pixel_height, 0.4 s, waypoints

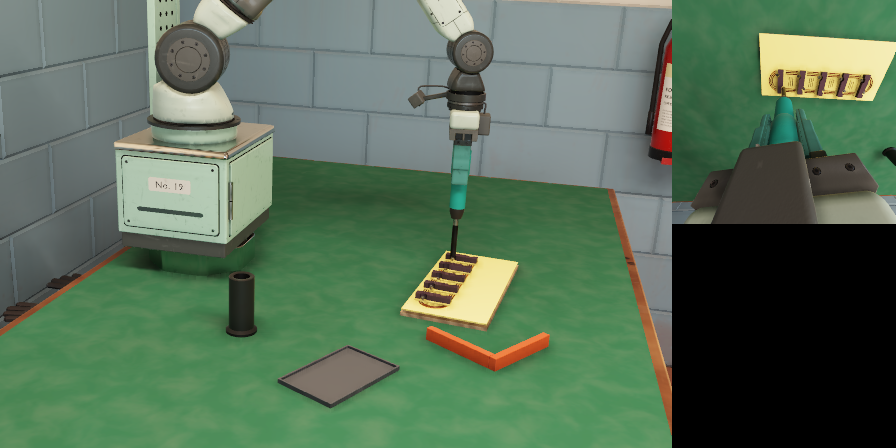R 240 369 1471, 1 100 1, -12 1 -99, 34. Camera 552, 1 31 95, 100 -4 0

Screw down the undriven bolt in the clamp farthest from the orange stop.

R458174182500500500466
